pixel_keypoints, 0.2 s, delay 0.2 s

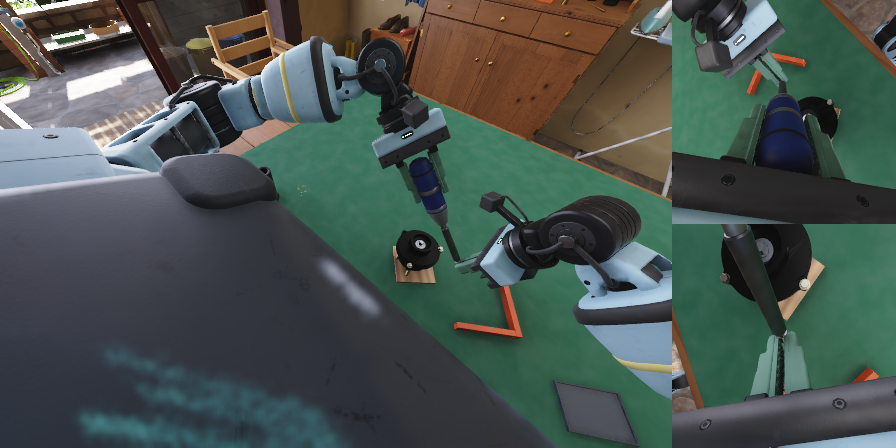R 257 84 477, -23 37 90, 71 -57 41, 4. L 166 -60 424, 46 84 29, -86 34 39, 37. Head 45 55. Camera 567, 0 -57 -82

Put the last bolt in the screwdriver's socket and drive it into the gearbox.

R681534492624563497628554492 L566354502579458496606443505
